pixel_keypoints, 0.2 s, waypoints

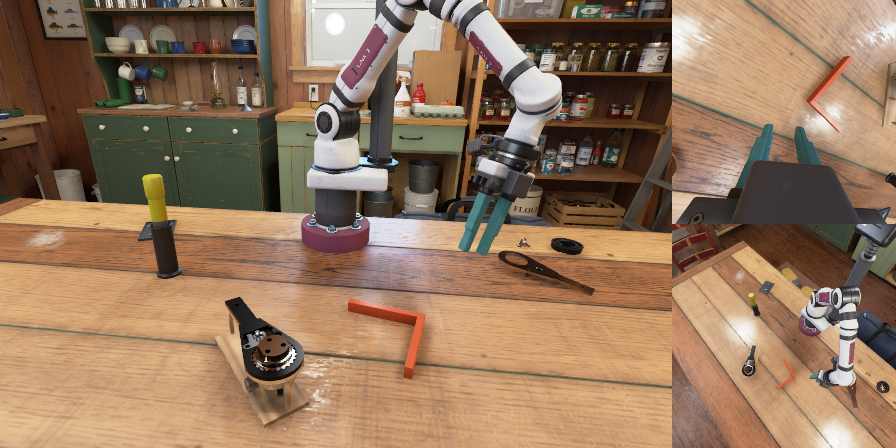R 232 36 628, -29 92 27, -91 -18 -38, 28. Camera 395, 1 -93 -38

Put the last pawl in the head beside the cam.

R678426550656525551643523533
